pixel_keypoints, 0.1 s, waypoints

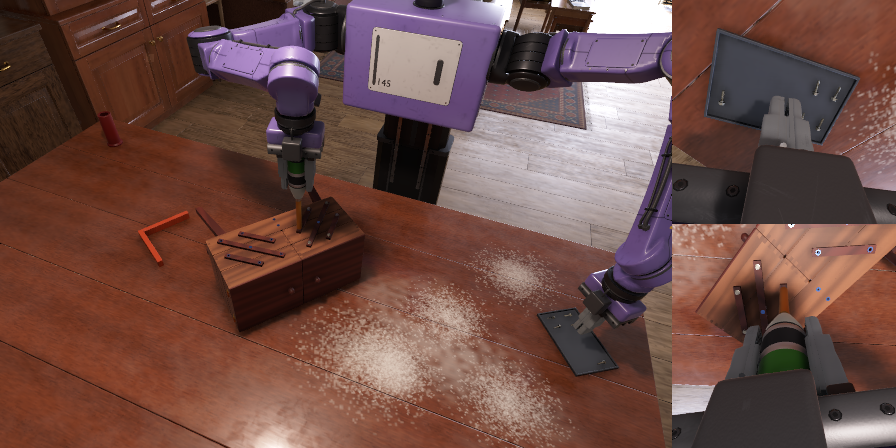R -74 -82 810, -3 72 69, -99 -11 6, 37. L 505 207 855, -11 71 70, -33 -69 65, 2. Base. Camera 785, 3 -72 -69

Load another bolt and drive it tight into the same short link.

R459357506473440505450437505 L744560482691594485696602500 B500500500
